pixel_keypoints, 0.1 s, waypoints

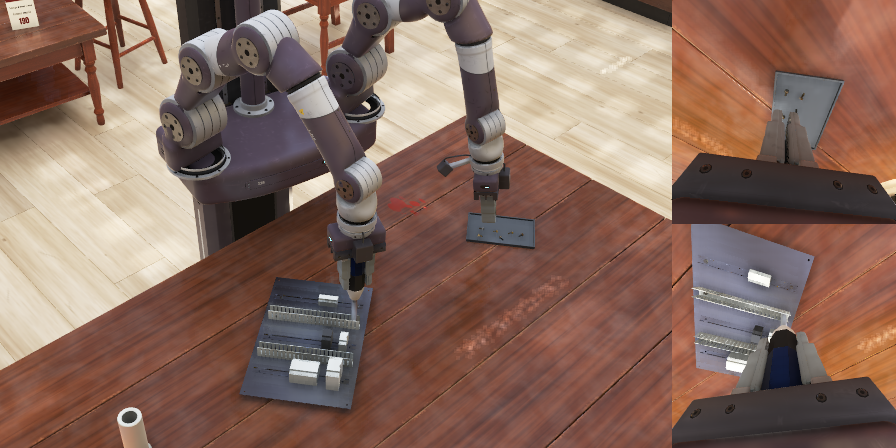R 36 99 1571, 0 77 64, 95 -19 23, 33. L 328 -20 1833, 14 79 60, 22 -61 76, 8. Base. Camera 1218, 1 -77 -64

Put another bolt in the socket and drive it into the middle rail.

R520505501513582503524579499 L649416500651478501650492499 B500501500
